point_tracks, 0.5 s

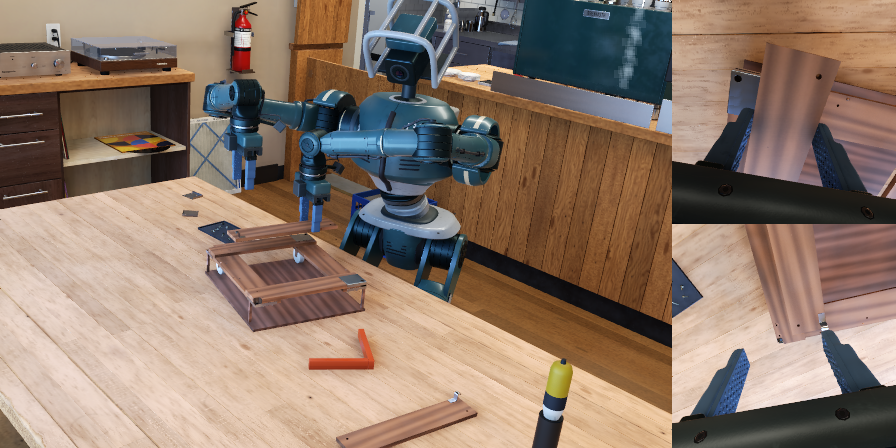R -222 -107 1763, -8 93 36, 48 35 -81, 69. L -66 -4 1860, -7 93 36, 48 35 -80, 56. Base. Camera 803, 8 -93 -36
0: (243.8, 129.4, 1.720)
1: (235.3, 172.9, 1.799)
2: (249.3, 184.1, 1.727)
10: (311.7, 176.4, 1.816)
11: (315.7, 226.9, 1.829)
12: (302.2, 216.4, 1.890)
base: (0.000, 0.000, 0.000)

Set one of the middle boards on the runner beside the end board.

10: (310.1, 181.6, 1.801)
11: (313.1, 231.9, 1.818)
12: (301.3, 222.5, 1.871)
